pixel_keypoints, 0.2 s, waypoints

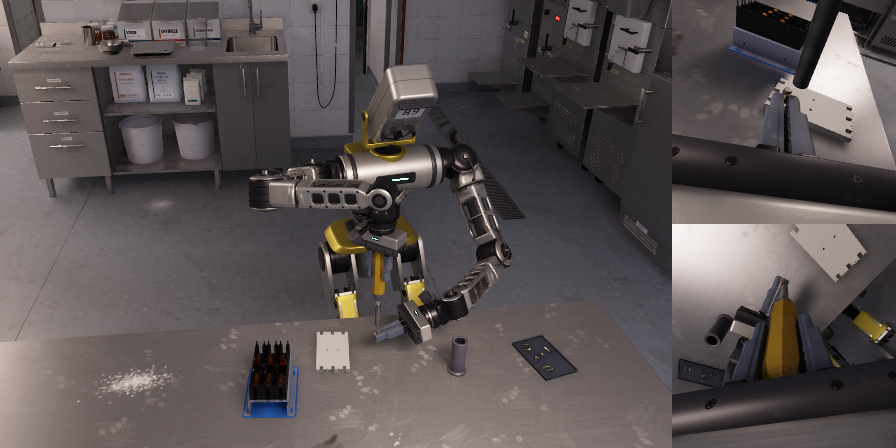R 102 117 1498, 0 87 49, -82 -28 50, 29. L 108 279 1584, -93 33 -13, -29 -47 83, 3. Base. Camera 1864, 0 -87 -49

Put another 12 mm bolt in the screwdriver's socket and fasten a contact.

R544505500546573505538569495 L585639500541661498543666502 B500500500
